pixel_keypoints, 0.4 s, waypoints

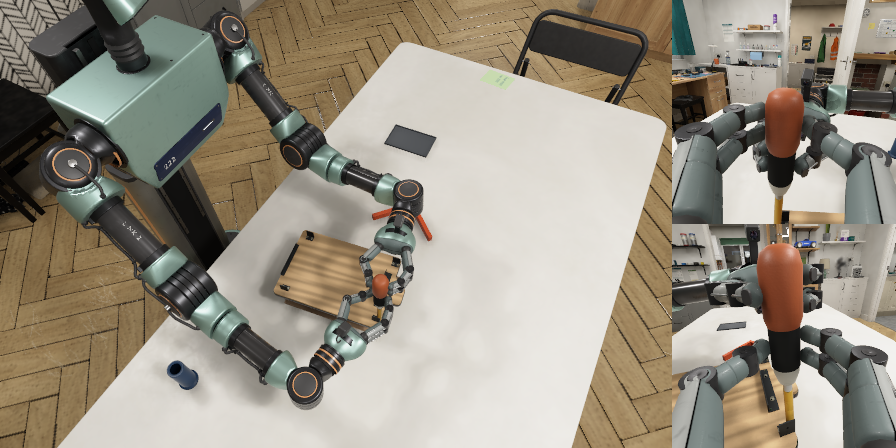R 88 162 949, 63 -66 42, 78 49 -40, 25, tips 0 -20 145, 12 22 147, -12 22 147. L 93 124 917, -33 78 -53, -94 -24 24, 28, tips 0 22 145, 12 -22 145, -12 -22 145. Base. Camera 1088, -5 -56 -83

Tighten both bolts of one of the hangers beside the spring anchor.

R507674498528597502553621495t500490500i500509499m500509499 L558518500536584497551590501t500468485i500525490m500524491 B500500500
